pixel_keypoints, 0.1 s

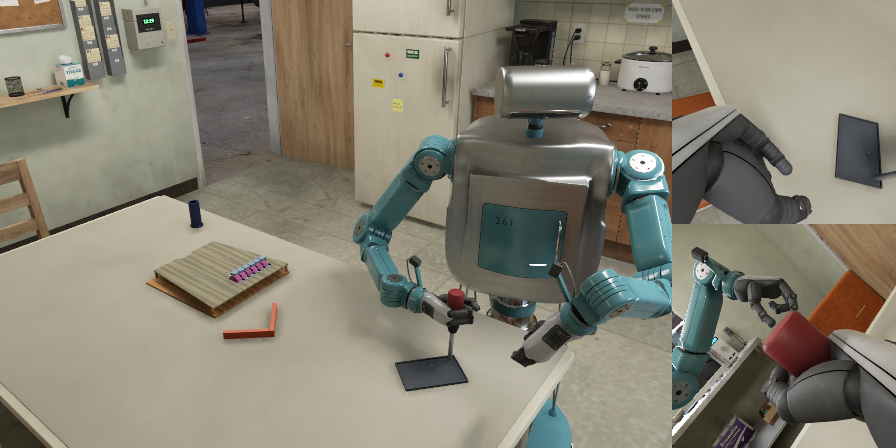R 336 199 1328, 100 -1 -3, -2 48 -88, 0, tips 34 65 102, 20 39 65, 5 39 65. L 373 244 1145, -7 30 95, 65 -71 27, 14, tips 15 -26 124, 15 -68 125, 7 -44 74. Base. Camera 899, -3 -90 -43

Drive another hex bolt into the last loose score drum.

R591625505643627492644634492t500501500i501509492m500508493 L710671500688673499681688501t500500500i500500500m500500500
